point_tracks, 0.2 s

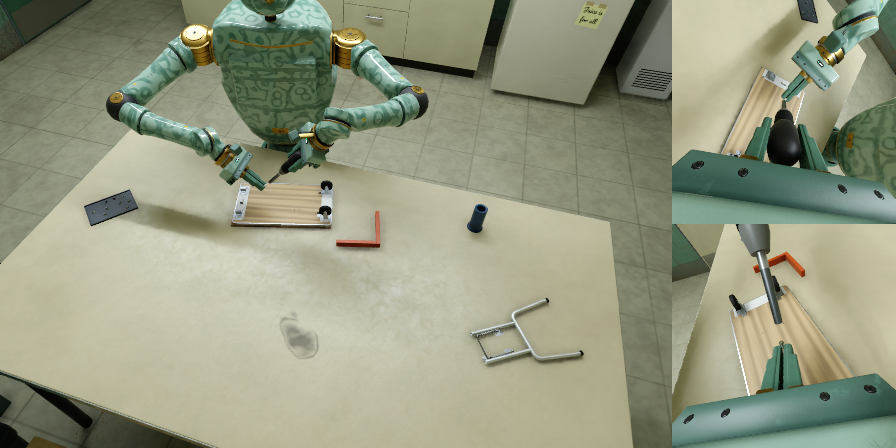R -232 -120 1417, 73 59 35, -29 73 -62, 2. L -121 -176 1294, -60 37 71, -11 -92 38, 34. Base. Camera 1854, 1 -65 -76
0: (228.8, 159.8, 1.375)
1: (261.7, 182.0, 1.423)
2: (258.8, 186.8, 1.410)
10: (316.3, 140.0, 1.209)
11: (291.3, 152.8, 1.304)
12: (292.8, 169.3, 1.284)
base: (0.000, 0.000, 0.000)

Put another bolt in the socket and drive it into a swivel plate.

0: (228.8, 159.8, 1.375)
1: (261.8, 181.7, 1.425)
2: (258.7, 187.1, 1.409)
10: (316.3, 139.8, 1.209)
11: (291.5, 154.1, 1.302)
12: (292.7, 167.6, 1.286)
